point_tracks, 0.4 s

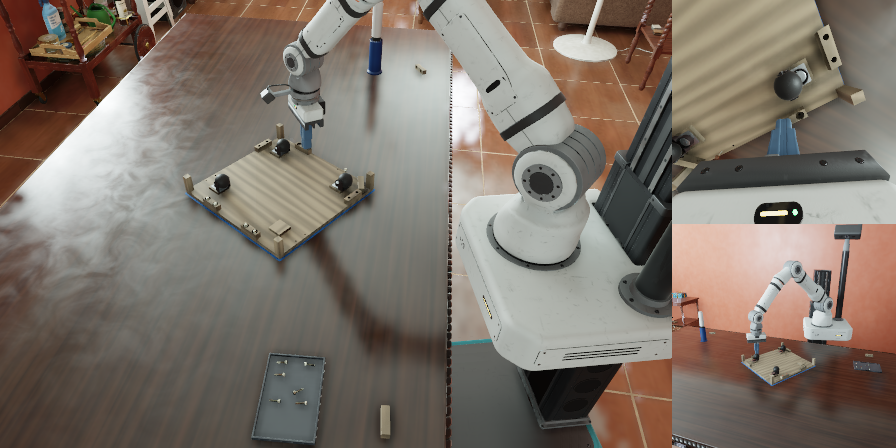R -72 -199 1293, -1 73 68, -40 -63 67, 0. Base. Camera 776, 0 -73 -68
0: (304.0, 98.3, 1.211)
1: (307.1, 144.1, 1.287)
2: (304.1, 139.8, 1.300)
base: (0.000, 0.000, 0.000)

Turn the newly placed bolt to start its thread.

0: (304.2, 99.5, 1.213)
1: (309.1, 144.7, 1.290)
2: (302.3, 141.4, 1.300)
